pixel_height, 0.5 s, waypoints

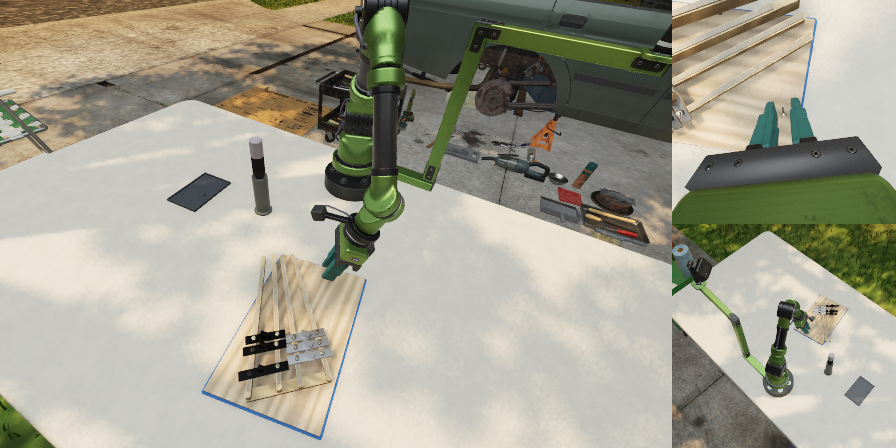R 30 531 406, -37 93 2, -1 -2 100, 21. Camera 562, 6 69 72, 100 -8 0

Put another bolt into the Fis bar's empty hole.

R332268032500502564500
